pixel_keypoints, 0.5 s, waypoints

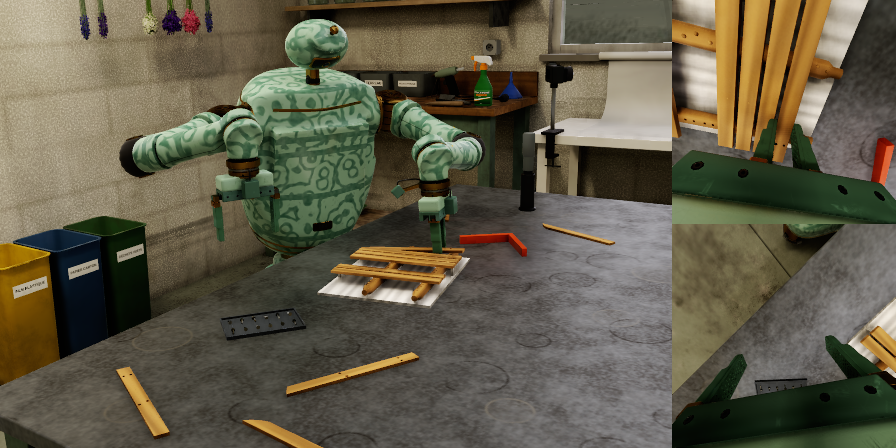R -184 13 1576, 4 96 27, 90 -15 42, 110. L 234 50 1704, 11 97 23, 40 -26 88, 21. Base. Camera 1314, -4 -96 -26

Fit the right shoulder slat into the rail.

R408425500 L598455500605527504598537496
